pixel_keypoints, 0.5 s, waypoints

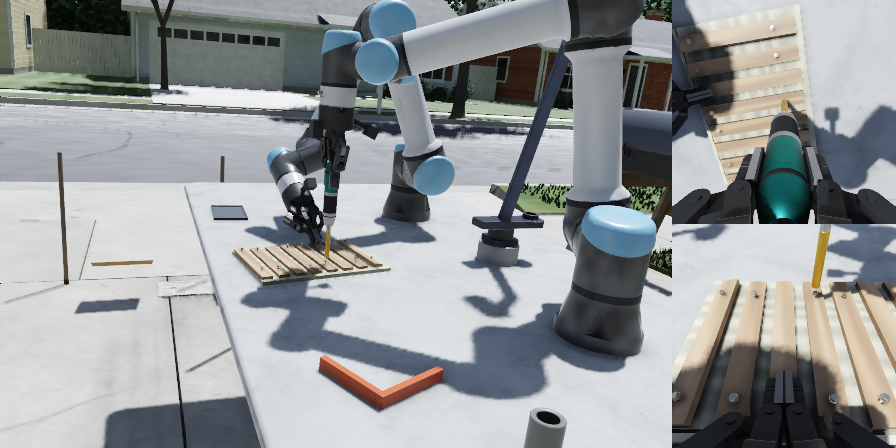R -53 28 1421, 36 73 -58, -88 6 -47, 0. L -9 -102 1238, -7 96 26, 31 27 -91, 30. Camera 443, 7 -96 -26

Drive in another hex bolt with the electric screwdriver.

R462467500481518501474519501 L499344500497430504493424496
